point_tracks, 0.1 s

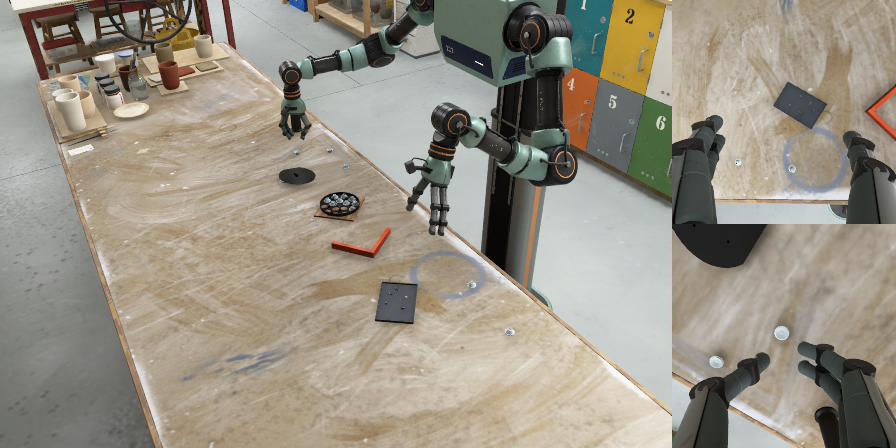R -144 -324 2309, 6 82 57, -94 -15 31, 30, tips 0 -24 146, 12 23 147, -12 23 147. L 206 -17 1502, -22 92 33, -31 -38 87, 126, tips 0 75 145, 12 -74 147, -12 -74 147. Base. Camera 1108, -6 -82 -57
0: (292.2, 103.1, 2.241)
1: (301.7, 134.5, 2.301)
2: (289.1, 133.1, 2.317)
3: (0.000, -0.024, 0.146)
4: (0.012, 0.023, 0.147)
5: (-0.012, 0.023, 0.147)
10: (435.9, 167.6, 1.462)
11: (409.6, 204.8, 1.565)
12: (436.2, 227.8, 1.438)
13: (0.000, 0.075, 0.145)
14: (0.012, -0.074, 0.147)
15: (-0.012, -0.074, 0.147)
base: (0.000, 0.000, 0.000)

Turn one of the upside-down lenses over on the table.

0: (288.6, 107.8, 2.254)
1: (298.2, 138.9, 2.314)
2: (285.6, 137.4, 2.330)
10: (435.9, 167.8, 1.462)
11: (409.5, 205.0, 1.565)
12: (436.2, 228.0, 1.438)
